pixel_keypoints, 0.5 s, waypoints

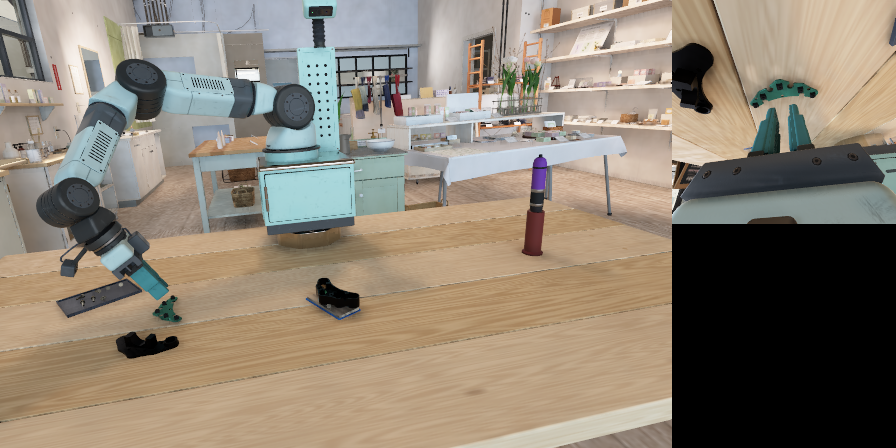R -351 128 800, 50 74 45, -42 -25 87, 17. Camera 392, -6 -95 -29

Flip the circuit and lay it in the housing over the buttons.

R278555510324623510323611509
